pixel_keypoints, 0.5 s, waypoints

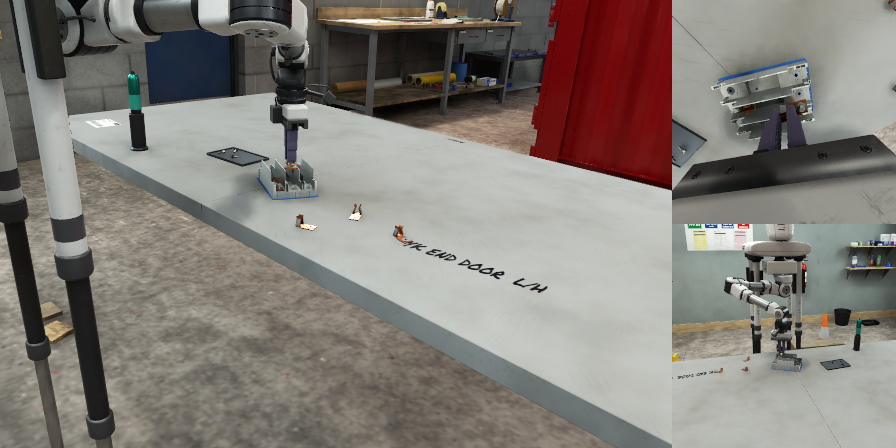R -103 -156 1324, -4 92 39, 33 38 -87, 9. Base. Camera 1210, 4 -92 -38

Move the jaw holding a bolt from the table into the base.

R455331506452408502455411508 B500500500
